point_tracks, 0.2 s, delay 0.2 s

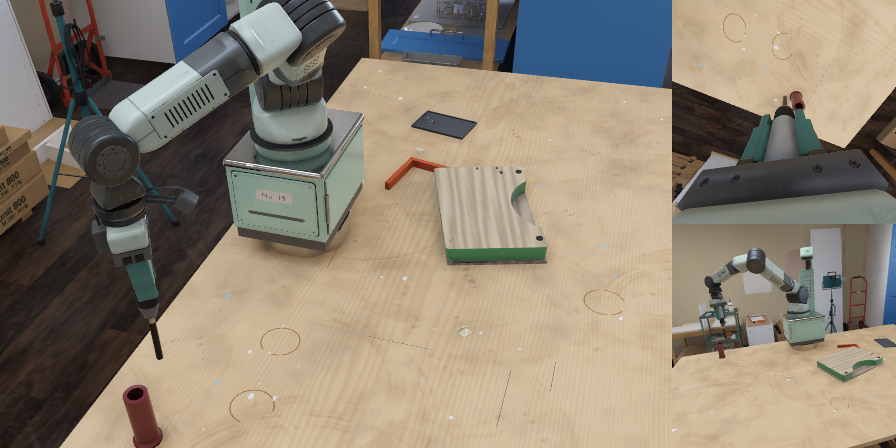R -274 84 1098, 9 80 60, 25 57 -79, 32. Camera 1749, -5 -81 -58
0: (123.5, 214.6, 1.026)
1: (143.6, 270.4, 1.119)
2: (145.6, 292.8, 1.078)

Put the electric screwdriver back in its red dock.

0: (92.7, 245.1, 1.007)
1: (116.8, 307.0, 1.086)
2: (116.0, 316.4, 1.070)
